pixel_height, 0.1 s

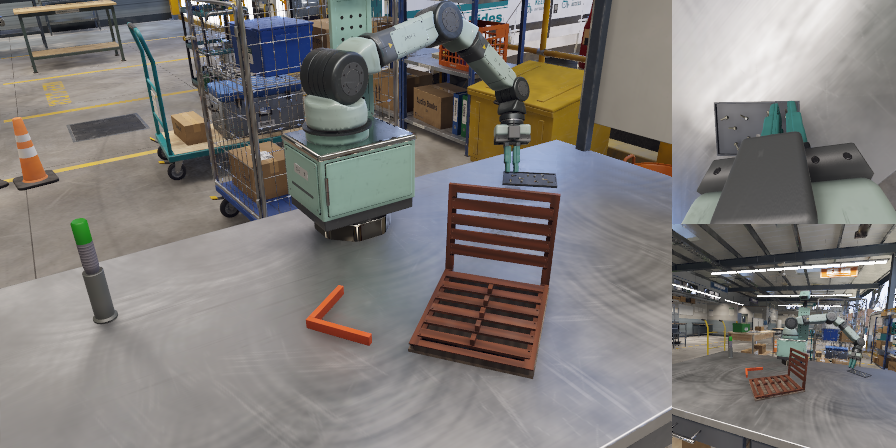R 466 612 1535, -7 87 -49, -99 0 14, 11. Camera 656, -3 44 90, 100 6 0

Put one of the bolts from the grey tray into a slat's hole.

R511169041489502502500
